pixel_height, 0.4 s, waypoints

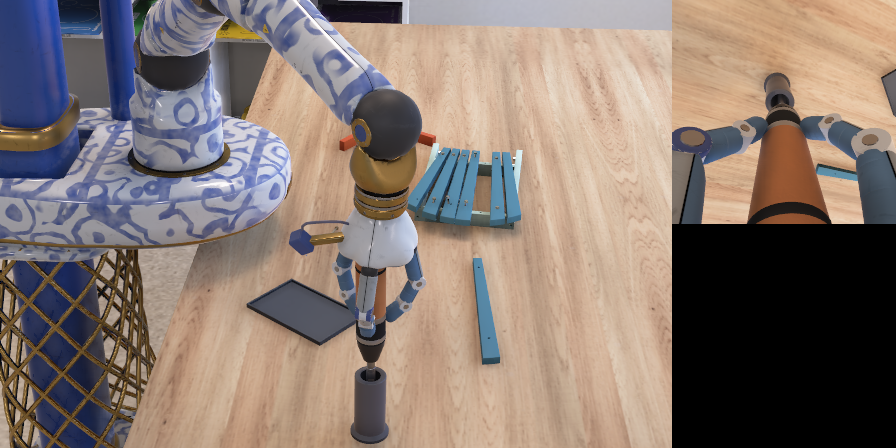R 42 726 1101, -4 100 8, 24 -6 97, 29, tips 0 -23 146, 20 12 146, -18 10 145. Base. Camera 903, 0 48 88, 100 0 0

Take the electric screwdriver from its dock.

R378246254500495500485t500521490i475483483m523487485 B500500500
